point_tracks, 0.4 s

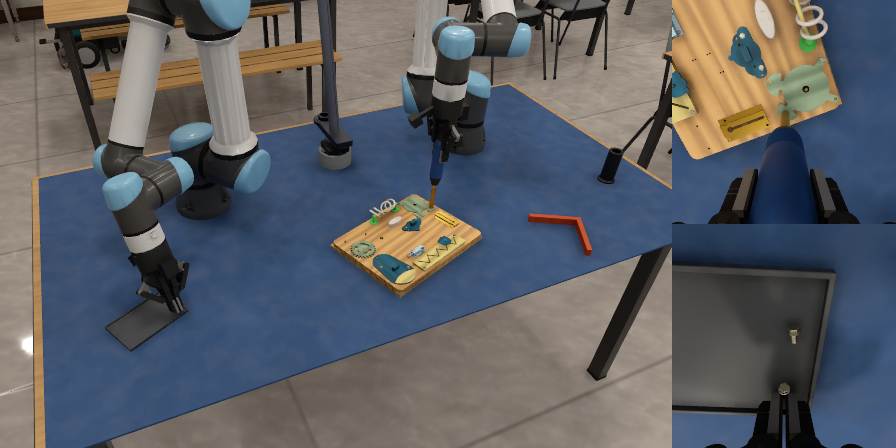R -353 170 1211, 23 86 45, 61 -49 63, 2. L 259 -184 1380, -1 77 63, -36 -59 72, 32. Camera 925, 1 -78 -63
0: (152.2, 254.9, 1.158)
1: (169.2, 304.0, 1.204)
2: (177.0, 298.3, 1.218)
10: (445.9, 105.0, 1.304)
11: (434.2, 143.8, 1.399)
12: (444.6, 154.2, 1.362)

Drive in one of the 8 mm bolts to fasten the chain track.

0: (151.4, 250.7, 1.150)
1: (168.9, 299.9, 1.197)
2: (176.2, 294.7, 1.210)
10: (446.5, 101.3, 1.297)
11: (437.9, 143.7, 1.380)
12: (441.9, 147.7, 1.366)
